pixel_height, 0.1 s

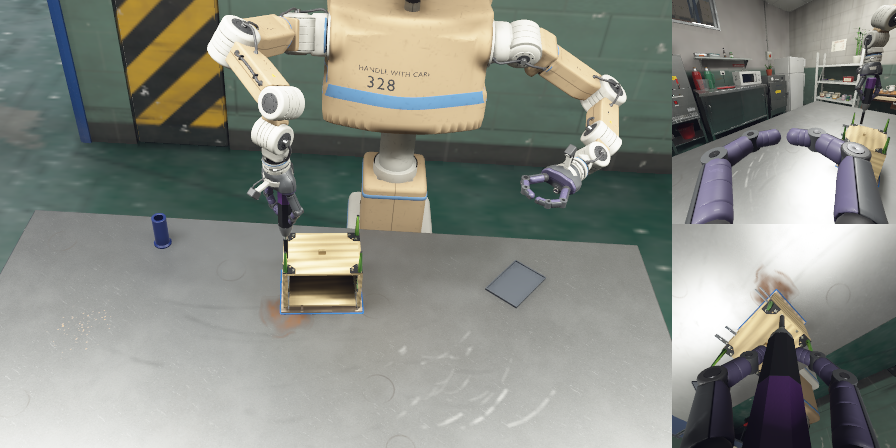R -87 1126 1299, 8 99 9, -73 -1 69, 27, tips 0 -26 146, 0 18 146. L 471 1056 1287, -74 0 -68, -68 -1 74, 5, tips 0 11 130, 0 -11 131. Base. Camera 1416, 2 66 75, 100 -3 0

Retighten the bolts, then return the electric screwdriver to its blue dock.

R283210300500500500485t500526489i500462478 L531199360500500500499t500500500i500500500 B500500500
